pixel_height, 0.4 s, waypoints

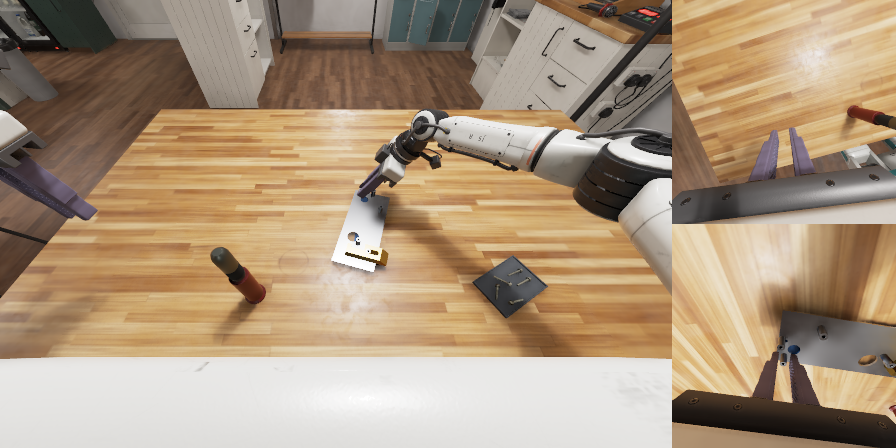R 83 496 471, -44 89 13, -28 0 -96, 20. L -442 299 238, 0 100 0, 99 0 -14, 20. Base. Head 0 55. Camera 531, 0 82 57, 100 0 0

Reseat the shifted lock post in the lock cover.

R365183062500500500500 B500500500 E501498
